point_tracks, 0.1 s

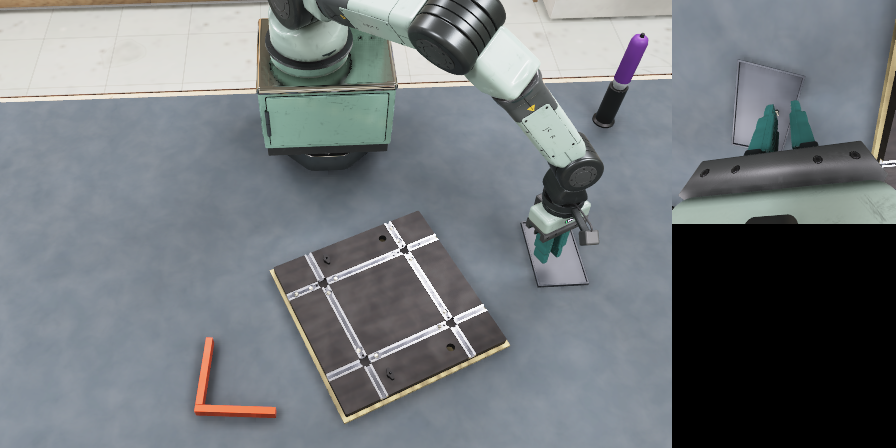R 391 50 1224, 5 67 74, -89 37 -27, 20. Camera 1071, 0 -58 -81
0: (559.9, 205.0, 1.135)
1: (555.7, 245.9, 1.229)
2: (538.2, 254.1, 1.218)

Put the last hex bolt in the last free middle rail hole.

0: (564.6, 207.4, 1.146)
1: (560.7, 247.6, 1.240)
2: (544.5, 256.9, 1.228)
